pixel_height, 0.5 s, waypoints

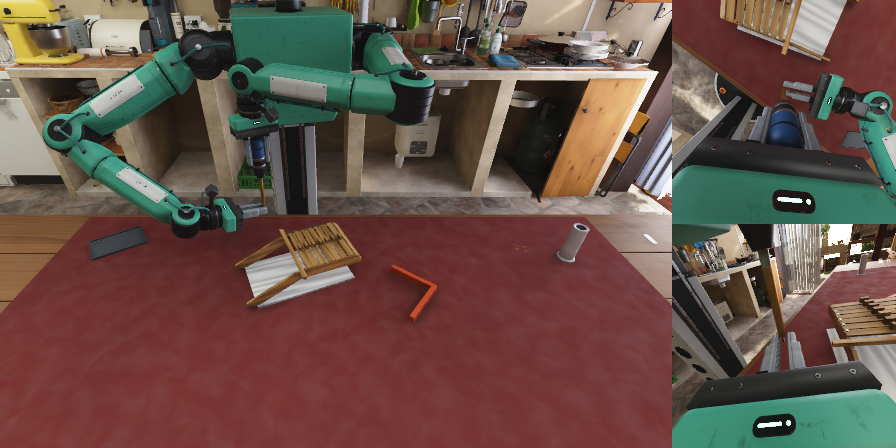R -212 584 854, 84 16 52, 52 0 -85, 12. L -203 426 860, -1 100 0, -85 -1 -52, 36. Base. Camera 700, 0 60 80, 100 -1 0

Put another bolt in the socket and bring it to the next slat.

R259209117500500500500 L257156281500500500464 B500500500
